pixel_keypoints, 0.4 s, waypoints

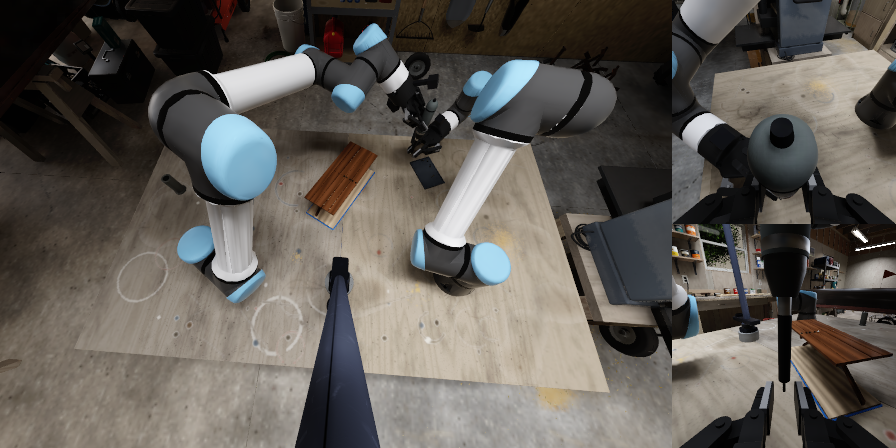R 301 -282 855, -75 65 -8, -65 -71 29, 20. L 275 -327 710, 70 46 55, -31 88 -35, 31. Camera 839, 0 -37 -93

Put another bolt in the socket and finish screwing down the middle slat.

R602358501582390503576383499 L565297487585347493586337483
